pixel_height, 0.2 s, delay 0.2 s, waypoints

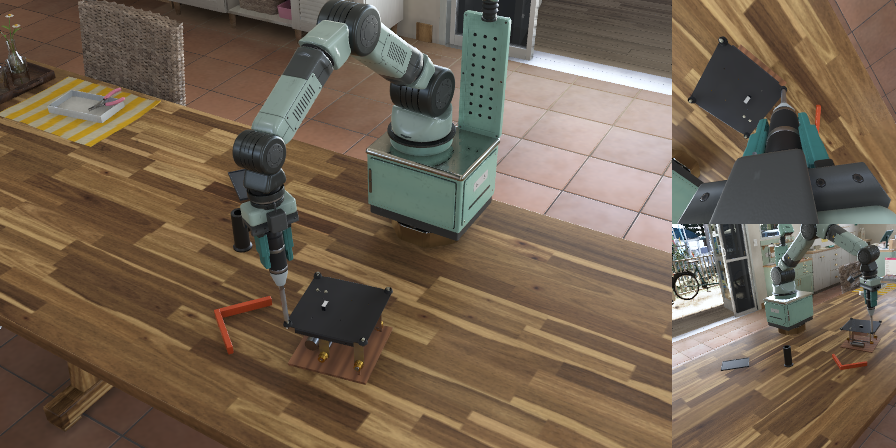R -153 987 1289, 6 99 -8, -88 2 -47, 37. Camera 1263, -2 58 82, 100 4 0

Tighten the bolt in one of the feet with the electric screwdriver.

R276258270501500500490
